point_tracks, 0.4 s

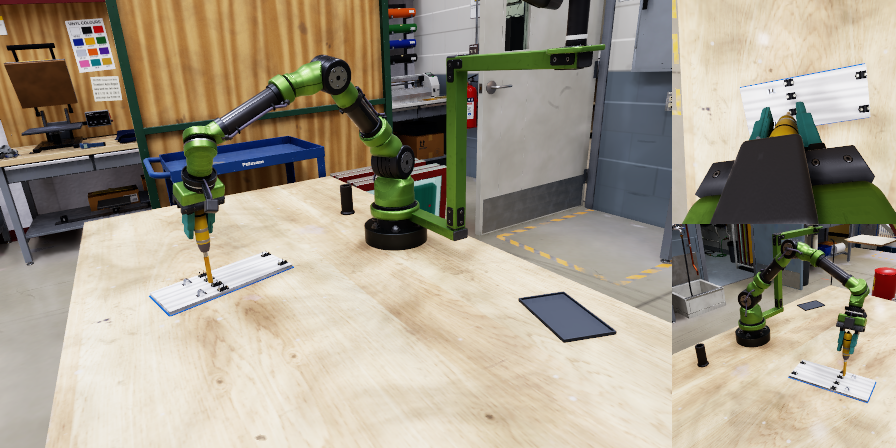R -305 10 1021, -20 76 62, 77 -27 58, 34. Camera 473, -8 -94 -33
0: (198.3, 183.9, 0.946)
1: (185.9, 231.1, 1.005)
2: (208.8, 224.3, 1.036)

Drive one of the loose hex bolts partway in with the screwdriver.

0: (199.6, 183.6, 0.949)
1: (194.5, 228.5, 1.018)
2: (202.9, 226.0, 1.029)
